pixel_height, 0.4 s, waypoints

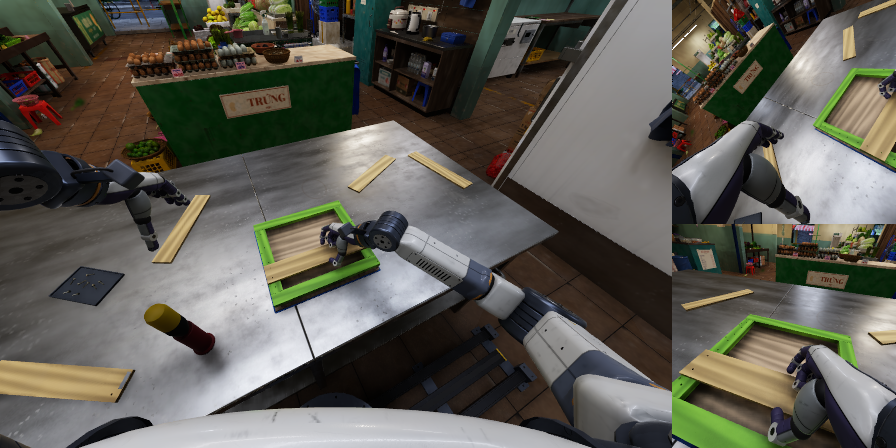R -30 541 375, -49 85 -21, -40 -1 92, 35, tips 15 12 111, 15 81 112, 6 44 74, -10 40 66, -21 39 60. L -330 323 300, 0 100 0, 0 0 -100, 96, tips 15 12 123, 21 -106 124, 4 -106 125, -13 -107 122, -28 -104 102. Base. Head 0 48. Camera 589, 0 74 67, 100 0 0

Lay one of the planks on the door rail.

R325253040500500500500t500500500i500500500m500500500r500500500l500500500 L168220267i500500500m500500500 B500500500
